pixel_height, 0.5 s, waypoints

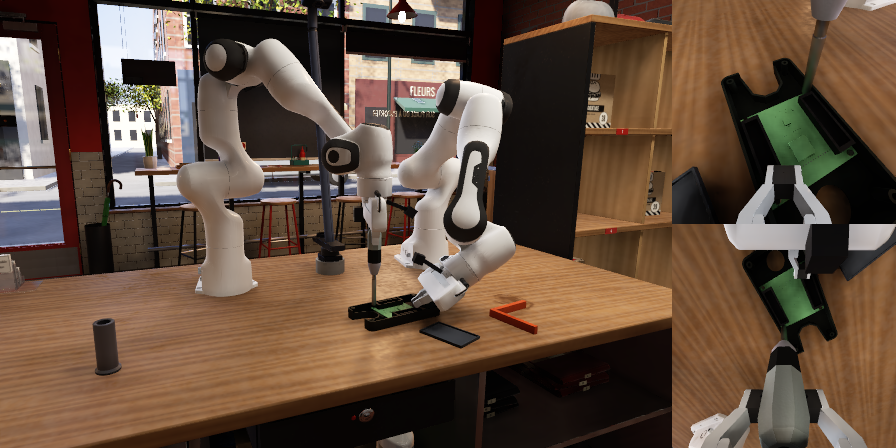R 97 249 1131, 1 100 0, 4 0 -100, 34. L 208 410 1104, -81 58 -3, -3 1 100, 0. Camera 451, 0 18 98, 100 0 0

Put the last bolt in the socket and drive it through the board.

R373238199500500500466 L416302036500500500501
